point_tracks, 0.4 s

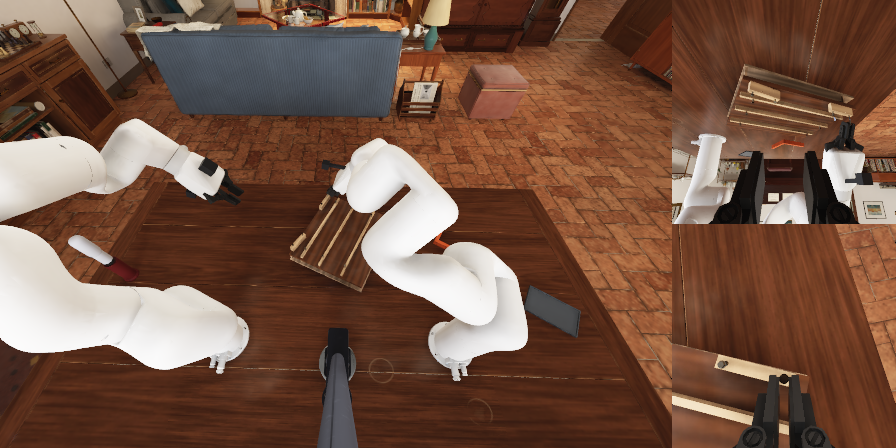R -10 -131 960, -57 38 73, 23 -78 59, 6. L -312 -90 744, 64 47 61, 3 -81 59, 30. Camera 799, 0 -59 -81
0: (351.4, 173.1, 0.873)
1: (331.5, 191.7, 0.952)
2: (333.1, 187.0, 0.968)
10: (192.4, 169.3, 0.671)
11: (234.1, 187.2, 0.758)
12: (229.6, 199.3, 0.729)

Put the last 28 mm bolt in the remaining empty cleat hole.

0: (351.5, 174.0, 0.876)
1: (331.7, 192.5, 0.955)
2: (333.3, 187.8, 0.971)
